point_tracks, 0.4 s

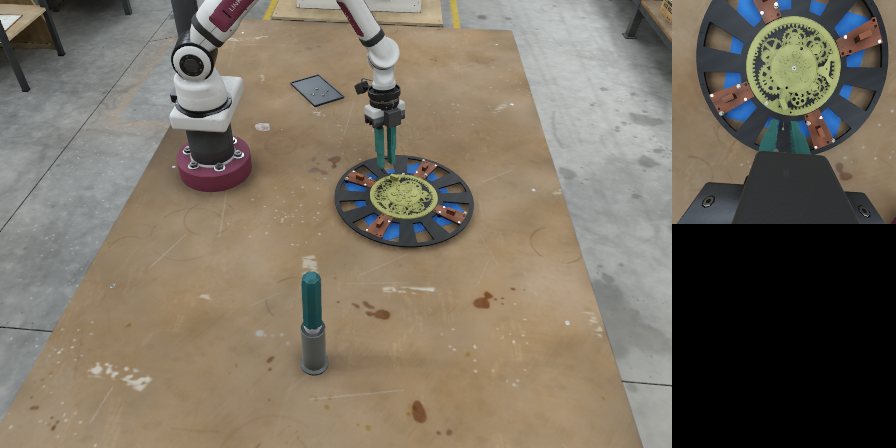R 115 -147 1247, 8 82 57, -87 34 -36, 17. Camera 1563, 0 -72 -69
0: (383.7, 110.3, 1.178)
1: (391.9, 156.8, 1.253)
2: (378.4, 161.5, 1.240)

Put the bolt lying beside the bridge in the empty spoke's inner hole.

0: (383.0, 111.7, 1.182)
1: (390.3, 158.4, 1.256)
2: (378.9, 162.3, 1.245)
